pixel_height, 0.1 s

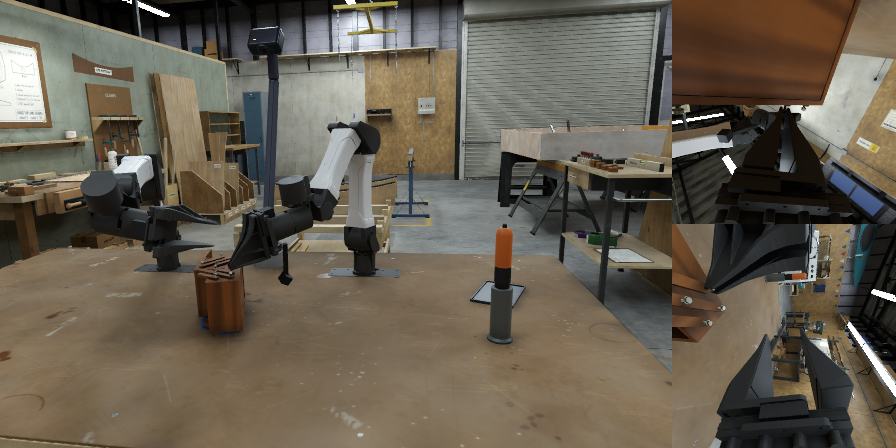R -251 204 889, 98 20 -7, 21 -97 11, 40. L -223 286 948, -81 19 -56, 57 0 -82, 6. Camera 419, -1 21 98, 100 3 0

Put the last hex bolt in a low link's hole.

R209233216 L233264133500500500494
